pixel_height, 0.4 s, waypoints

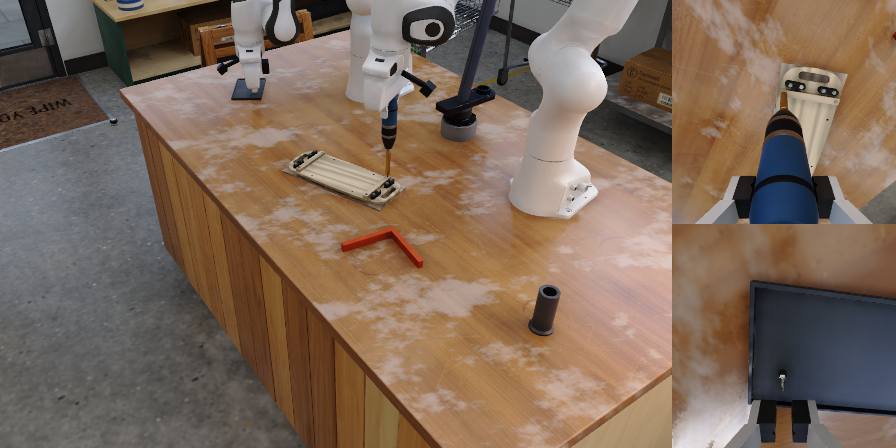R -274 883 1891, 1 100 0, -11 0 99, 10. L 112 701 1371, 1 100 -1, -45 0 -89, 36. Camera 917, -1 60 80, 100 2 0

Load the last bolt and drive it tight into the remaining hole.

R254086030500499500500 L388108215500500500464
